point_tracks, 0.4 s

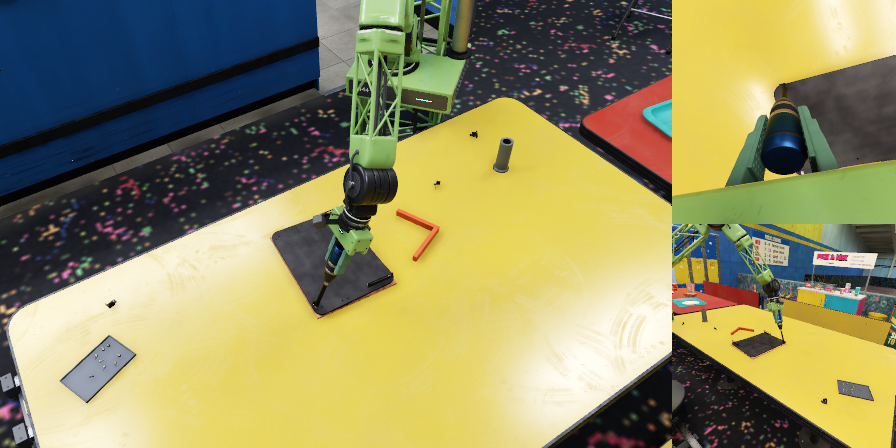R -5 100 1361, -32 76 56, -45 -65 61, 36. Base. Camera 1971, -3 -68 -73
0: (350.0, 226.8, 1.293)
1: (338.1, 273.8, 1.344)
2: (327.4, 257.5, 1.378)
base: (0.000, 0.000, 0.000)

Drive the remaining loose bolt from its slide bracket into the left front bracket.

0: (351.7, 225.6, 1.285)
1: (338.7, 271.3, 1.339)
2: (329.8, 257.7, 1.367)
